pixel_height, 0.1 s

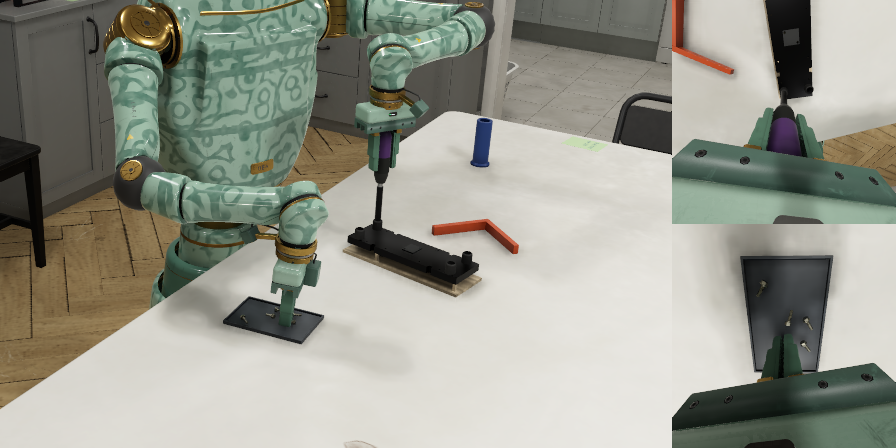R -47 835 1411, -9 100 2, 17 0 99, 3. L 121 671 1739, 0 100 0, -86 0 -50, 31. Base. Camera 851, 2 42 91, 100 -5 0

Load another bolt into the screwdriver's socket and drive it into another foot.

R285316016500500500497 L381164175500500500470
